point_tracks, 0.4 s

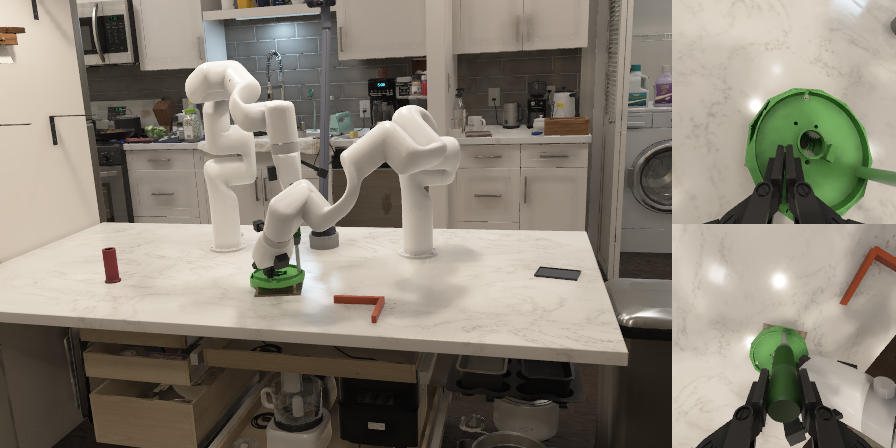R -117 -46 1780, 11 96 24, 19 22 -96, 30. L -181 124 1778, -21 61 77, 86 -26 44, 3. Camera 603, -5 -97 -24
0: (286.2, 162.4, 1.751)
1: (290.7, 204.3, 1.804)
2: (293.1, 207.9, 1.756)
10: (274.5, 242.7, 1.686)
11: (272.1, 267.4, 1.783)
12: (264.5, 269.8, 1.773)

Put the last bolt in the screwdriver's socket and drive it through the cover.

0: (286.5, 165.7, 1.754)
1: (291.0, 207.6, 1.803)
2: (293.0, 210.7, 1.765)
10: (275.2, 244.4, 1.687)
11: (273.5, 268.7, 1.785)
12: (264.8, 271.5, 1.773)
